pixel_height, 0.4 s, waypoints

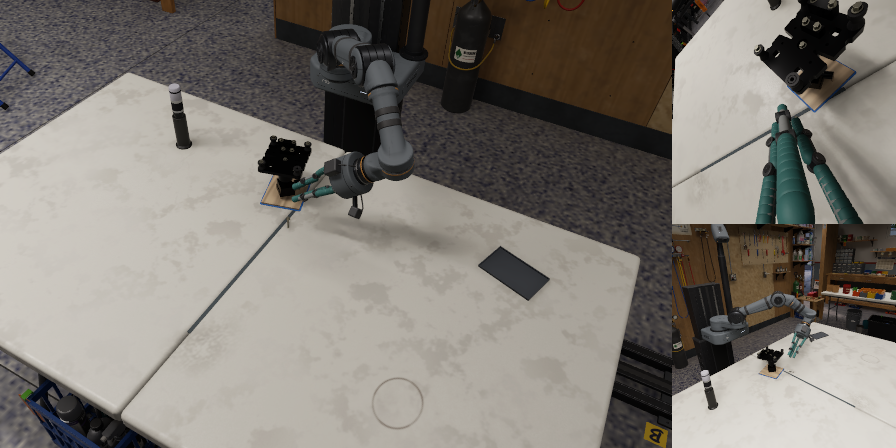R -52 991 1094, -73 62 28, 33 -4 94, 23. Base. Camera 1098, 3 71 71, 100 -4 0

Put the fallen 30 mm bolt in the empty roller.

R293197085471532464500 B500500500
